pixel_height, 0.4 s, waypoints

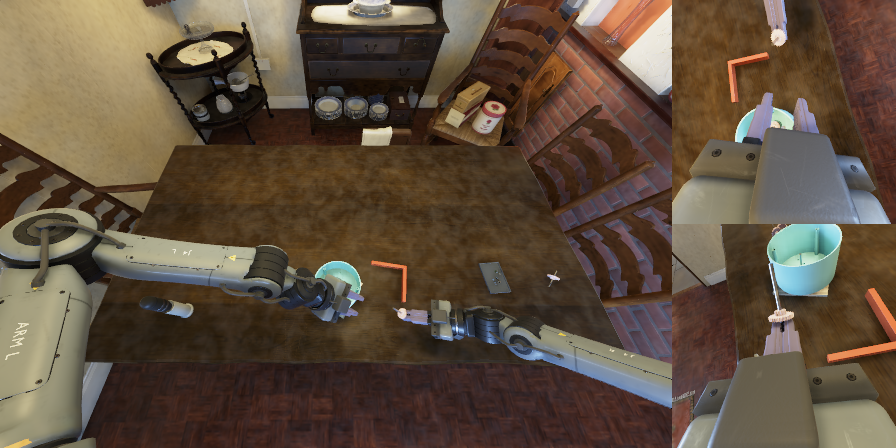R 212 728 74, -87 47 16, 21 5 98, 4. L 50 629 93, 62 78 -3, -41 29 -86, 30. Base. Head 0 62. Camera 842, 0 88 47, 100 0 0

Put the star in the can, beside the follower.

R383311126509498517496 L361302223501512512500 B500499500 E502501
